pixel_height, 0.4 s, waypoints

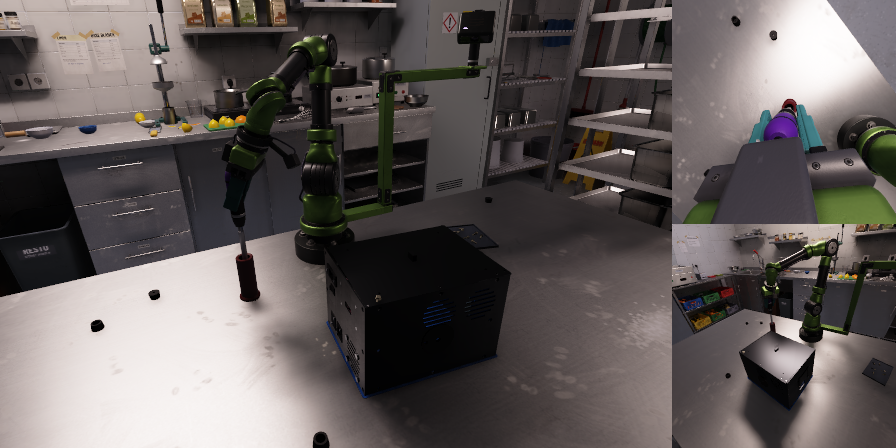R -220 280 741, -40 91 3, 7 0 100, 35. Camera 524, -1 42 91, 100 3 0

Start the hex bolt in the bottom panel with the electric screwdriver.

R233177305500487501465
